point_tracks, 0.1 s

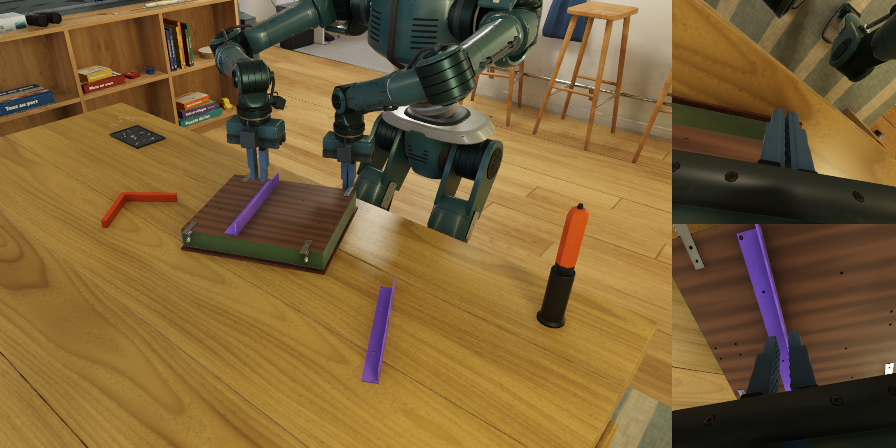R -163 -106 1197, 0 85 53, 96 15 -23, 11. L 29 -92 1316, 0 85 53, 96 14 -23, 2. Base. Camera 661, 0 -85 -52
0: (254.1, 119.5, 1.134)
1: (251.5, 172.1, 1.200)
2: (265.1, 173.9, 1.193)
10: (348.0, 136.0, 1.252)
11: (352.0, 184.2, 1.313)
12: (342.9, 183.1, 1.318)
base: (0.000, 0.000, 0.000)

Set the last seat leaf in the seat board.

0: (254.1, 119.6, 1.134)
1: (251.5, 172.2, 1.200)
2: (265.1, 174.1, 1.193)
10: (348.0, 136.2, 1.251)
11: (351.6, 184.2, 1.314)
12: (343.3, 183.1, 1.318)
